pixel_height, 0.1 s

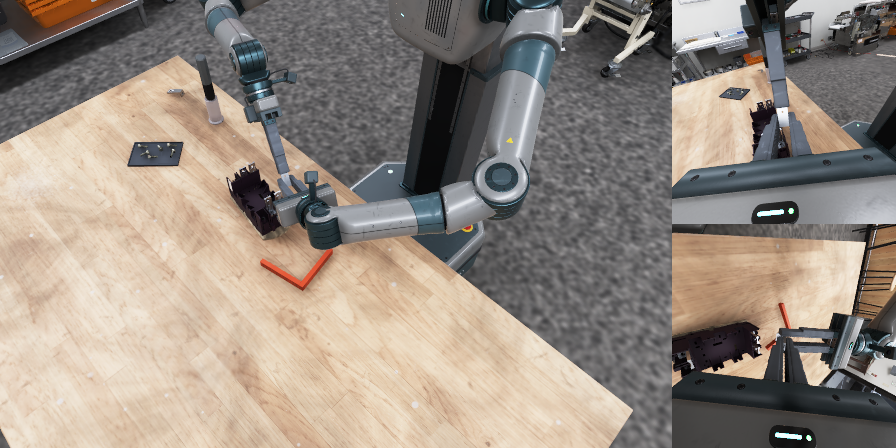R -127 879 804, 27 75 -60, 31 -66 -69, 4. L -118 905 781, -37 43 82, 91 0 41, 17. Base. Camera 1083, 0 81 59, 100 0 0

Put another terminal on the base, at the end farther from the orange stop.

R282167204500500500496 L286182178499500500533 B500500500
